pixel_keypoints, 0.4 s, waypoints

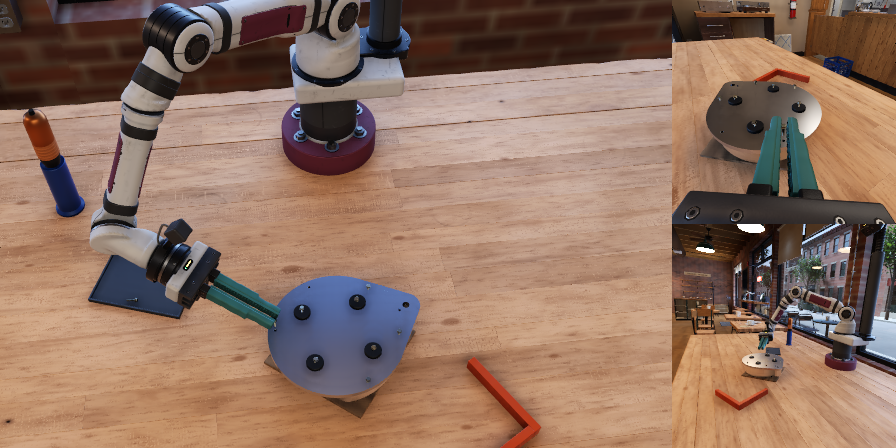R -93 126 1016, 88 48 -2, -41 74 -54, 6. Camera 954, 0 -64 -77

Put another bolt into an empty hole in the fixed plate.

R356575503437623504426650502
